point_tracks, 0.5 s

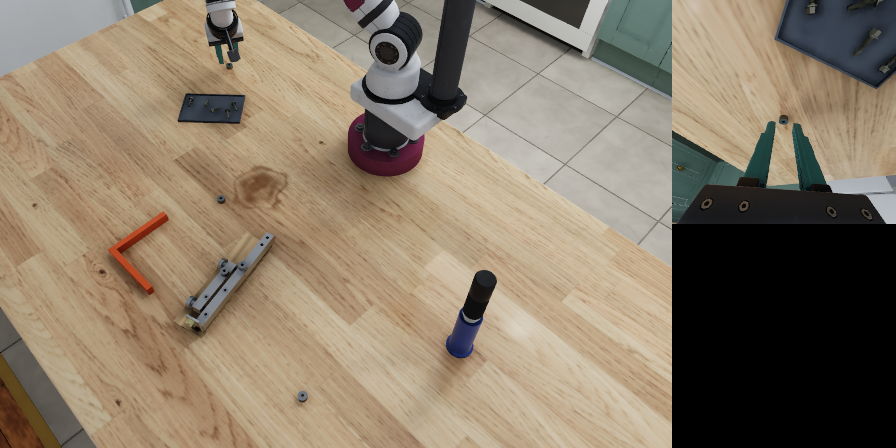R -269 -415 1423, -11 21 97, -96 21 -16, 25. Camera 940, 0 -60 -80
0: (223.2, 30.7, 1.307)
1: (236.0, 55.2, 1.427)
2: (218.2, 58.2, 1.420)

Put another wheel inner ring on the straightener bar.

0: (223.8, 33.5, 1.331)
1: (236.5, 57.0, 1.451)
2: (219.0, 59.6, 1.445)
